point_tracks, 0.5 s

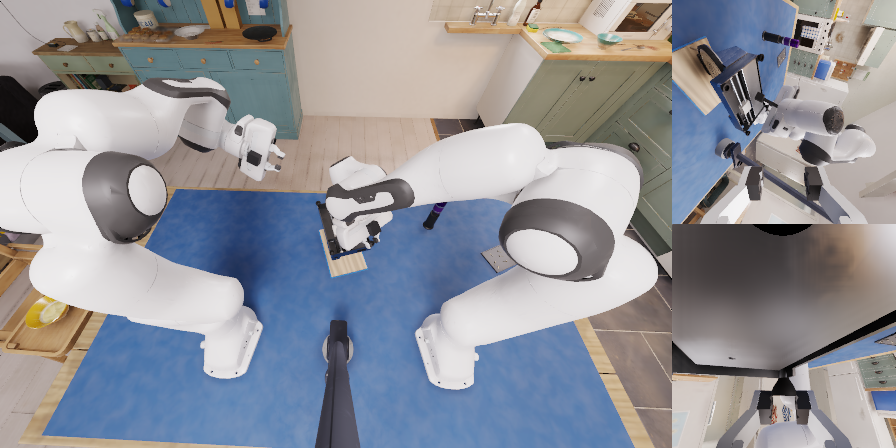R 120 59 785, 39 83 39, 78 -52 34, 19. L -183 -199 759, 90 42 13, 39 -63 -67, 35. Camera 901, 0 -55 -83
0: (358.5, 209.6, 0.738)
1: (366.9, 244.0, 0.778)
2: (375.5, 237.6, 0.791)
10: (241.9, 143.0, 0.743)
11: (279.6, 153.5, 0.741)
12: (275.7, 167.3, 0.777)

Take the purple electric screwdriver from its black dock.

0: (359.1, 207.8, 0.730)
1: (362.3, 246.4, 0.763)
2: (380.6, 232.8, 0.791)
10: (241.9, 143.0, 0.743)
11: (279.6, 153.5, 0.741)
12: (275.6, 167.3, 0.777)
